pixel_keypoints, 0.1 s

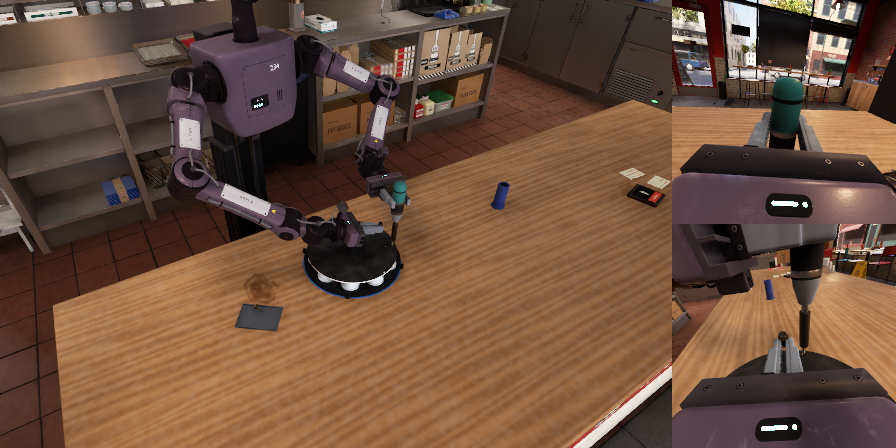R 128 11 1270, 91 -4 41, 35 60 -72, 5. L 178 -62 1175, 32 57 -75, -95 19 -26, 36. Base. Camera 928, 0 -77 -64

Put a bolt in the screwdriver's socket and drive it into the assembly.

R505507500540501497542506503 L545434501559467504565465497 B500500500
